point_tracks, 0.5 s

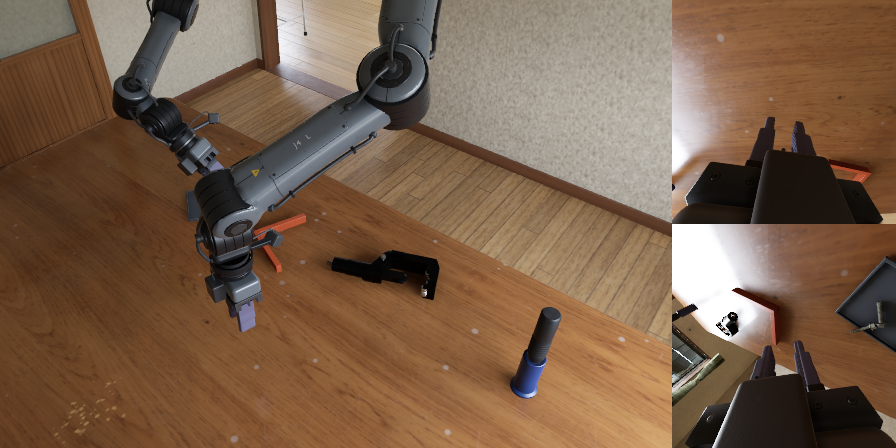R -248 -85 1307, 64 69 32, -52 9 85, 30. L -166 162 1001, 0 75 67, -56 -55 62, 27. Base. Camera 1664, 0 -75 -66
0: (189.2, 147.3, 1.268)
1: (231.0, 184.3, 1.286)
2: (223.2, 187.3, 1.328)
10: (232.5, 268.0, 0.921)
11: (234.8, 306.7, 1.016)
12: (247.0, 324.0, 0.987)
base: (0.000, 0.000, 0.000)

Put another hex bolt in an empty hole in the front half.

0: (168.7, 144.3, 1.292)
1: (210.8, 179.9, 1.313)
2: (213.0, 172.0, 1.357)
10: (232.2, 267.9, 0.921)
11: (234.6, 306.6, 1.016)
12: (246.8, 323.9, 0.987)
